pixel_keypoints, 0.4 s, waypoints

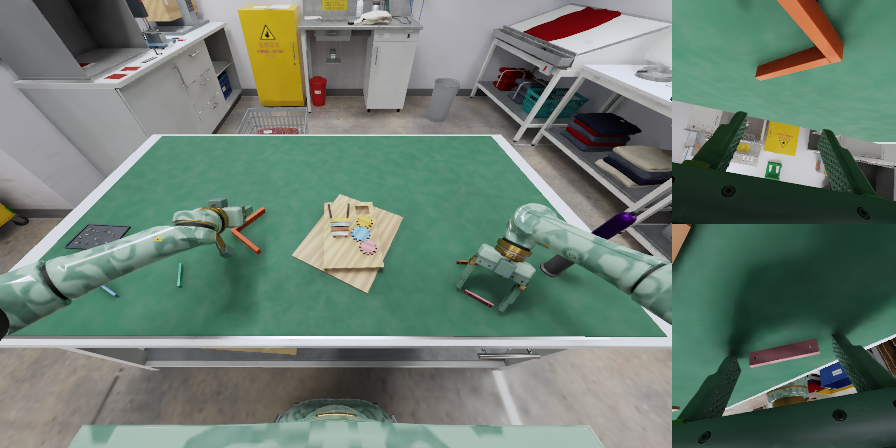R 376 183 582, -34 89 32, 81 45 -38, 93. L -296 -42 659, -4 -25 97, -100 3 -3, 73. Base. Head 0 50. Camera 580, 0 -65 -76

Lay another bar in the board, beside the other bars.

R670546500627591489659616512 L380491500383478500415476500 B500500500
